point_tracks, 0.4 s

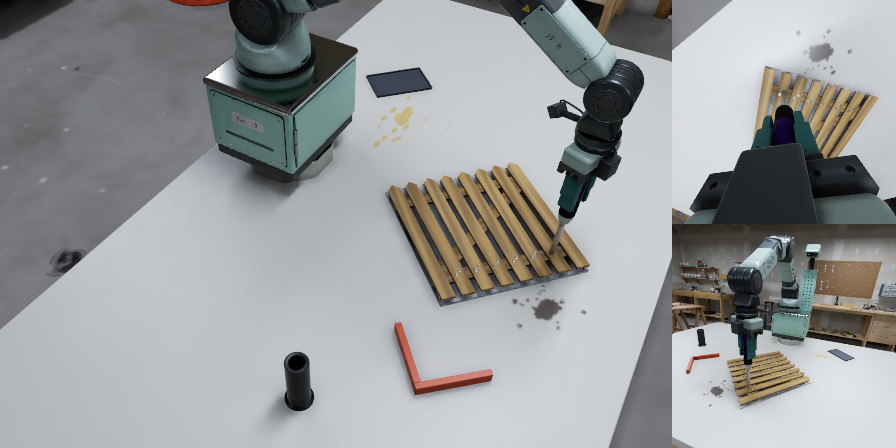R 415 -46 1135, 0 69 73, -76 47 -45, 29. Camera 958, 0 -69 -72
0: (592.6, 143.1, 1.047)
1: (580.9, 190.1, 1.146)
2: (564.2, 202.9, 1.124)

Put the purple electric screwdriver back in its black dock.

0: (594.7, 136.6, 1.039)
1: (577.8, 188.3, 1.131)
2: (571.0, 193.4, 1.122)
